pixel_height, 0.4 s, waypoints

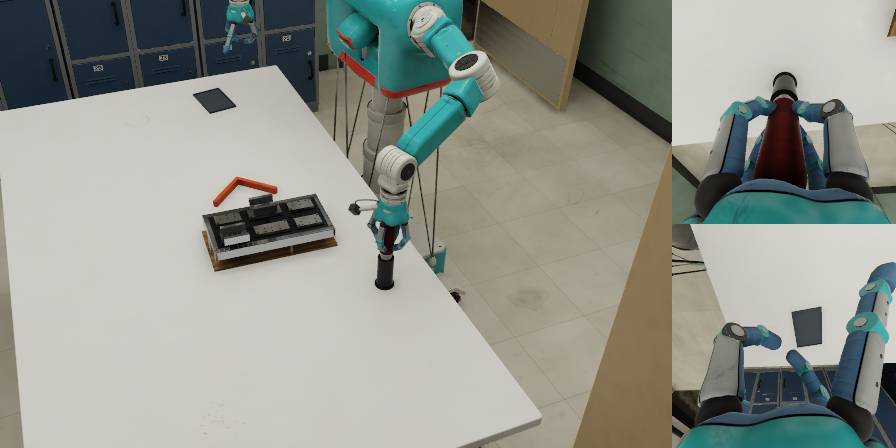R -285 980 2191, 0 100 0, -90 0 43, 13, tips 0 -13 111, 94 0 110, 0 13 111, -92 0 112. L 128 1107 1363, -4 100 -3, -84 -2 54, 26, tips 0 20 122, 19 0 122, 0 -19 122, -18 0 122. Base. Camera 1233, 0 61 79, 100 -1 0

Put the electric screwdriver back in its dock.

R241041253500500500501t500499500i503500497m500501500r497500497 L388243124501500499502t500502500i502500500m500499500r499500500 B500500500
